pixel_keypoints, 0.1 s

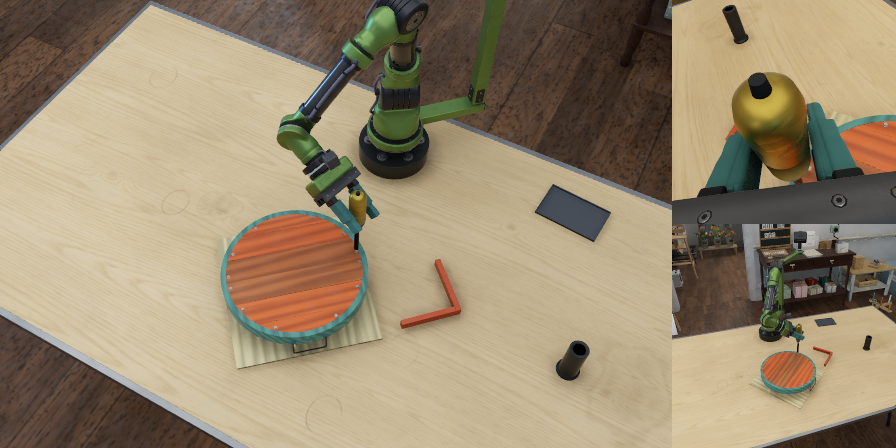R 54 -9 1523, 62 78 7, -69 59 -40, 40. Camera 1468, -1 -56 -83

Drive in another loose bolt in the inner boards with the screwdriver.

R489424503529491498523499508
